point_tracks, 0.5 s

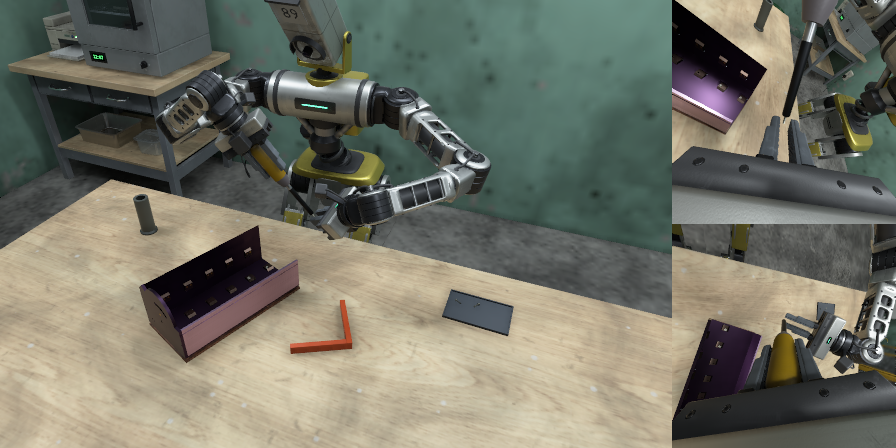R -136 -120 1057, 56 67 48, 82 -40 -40, 31. L -40 -15 1124, -55 8 83, 52 -74 42, 13. Base. Camera 824, 1 -82 -58
0: (235.2, 124.6, 0.999)
1: (262.8, 172.6, 1.067)
2: (281.0, 162.1, 1.046)
10: (347.6, 211.0, 1.025)
11: (321.4, 211.2, 1.131)
12: (313.7, 221.8, 1.117)
base: (0.000, 0.000, 0.000)

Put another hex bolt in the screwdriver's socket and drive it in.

0: (240.9, 125.4, 0.995)
1: (274.1, 169.8, 1.058)
2: (281.4, 165.6, 1.051)
10: (355.2, 210.4, 1.027)
11: (327.1, 211.1, 1.132)
12: (319.8, 221.8, 1.117)
base: (0.000, 0.000, 0.044)
